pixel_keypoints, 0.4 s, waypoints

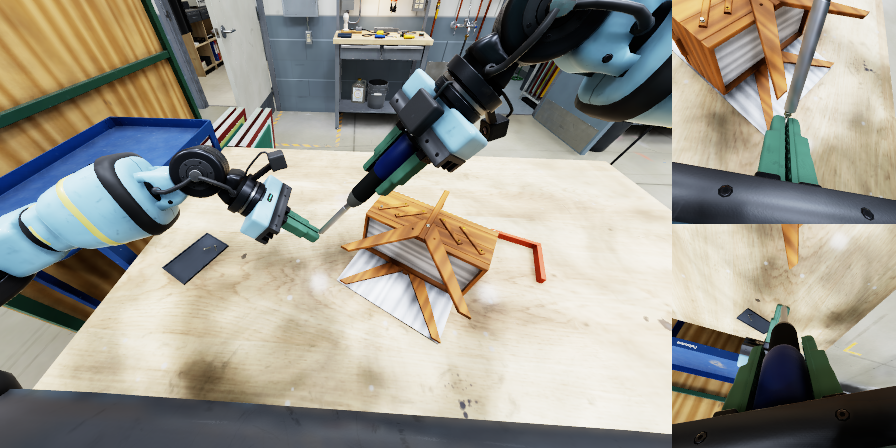R 63 -70 327, -56 53 63, 36 85 -39, 34. L -46 19 435, 74 48 47, -5 74 -67, 2. Base. Head 3 48. Camera 544, 0 -67 -74

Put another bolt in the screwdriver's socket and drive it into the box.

R616320496536410491549444503 L420464492476518497476508488 B500500500
